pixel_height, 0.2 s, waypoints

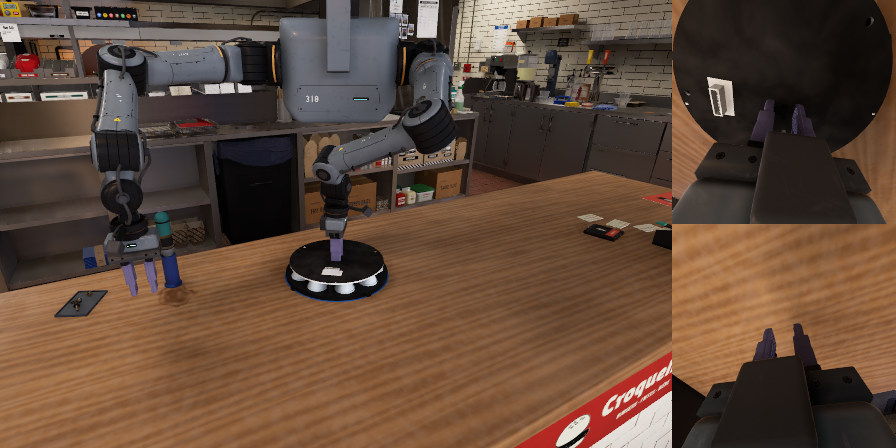R -406 449 740, 2 100 1, 95 -2 32, 28. L 2 534 1060, 1 100 -1, 15 0 99, 28. Base. Camera 597, 0 38 92, 100 0 0

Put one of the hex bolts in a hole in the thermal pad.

R143285149500500500500 L336253064501499501500 B500500500
